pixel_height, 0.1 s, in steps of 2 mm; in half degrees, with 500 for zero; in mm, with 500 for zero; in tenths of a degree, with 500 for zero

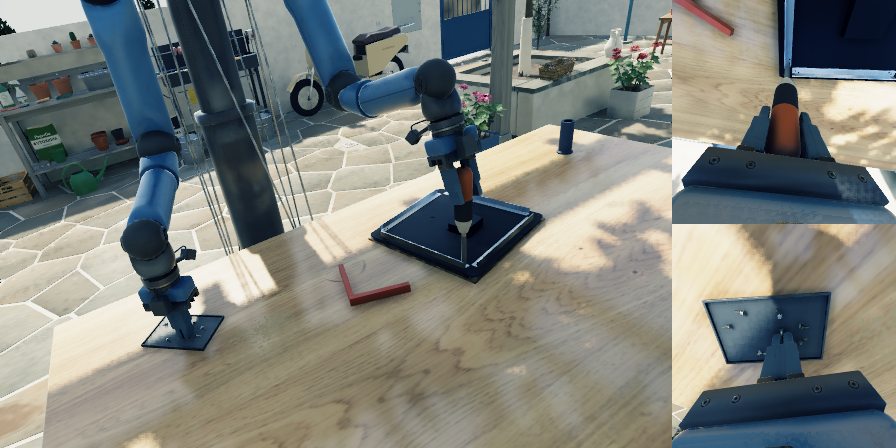R -409 563 647, 0 100 -1, 99 0 -10, 3. L 194 389 740, 17 95 -26, 84 -1 54, 39. Base. Camera 1342, -8 49 87, 99 16 0

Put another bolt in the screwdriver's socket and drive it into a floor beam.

R185330387501500500502 L464195474501500500490 B500500500
